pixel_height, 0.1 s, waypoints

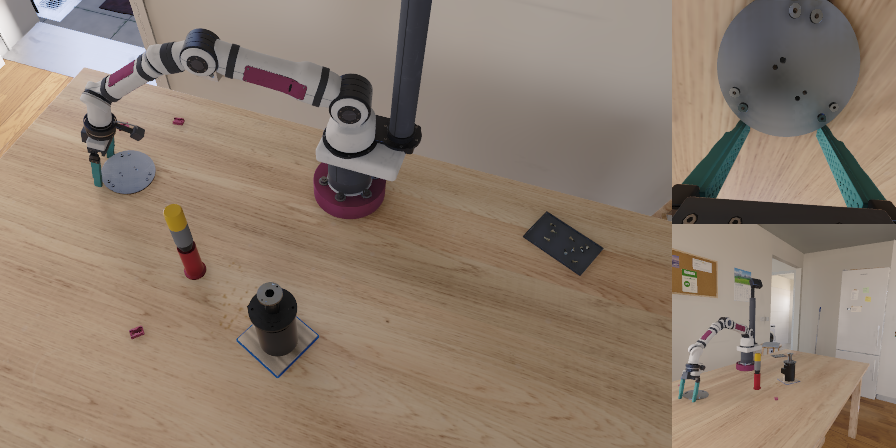R -569 1100 948, -26 96 3, -11 0 -99, 79. Camera 1118, 0 82 58, 100 1 0

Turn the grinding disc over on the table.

R106168019500501499497
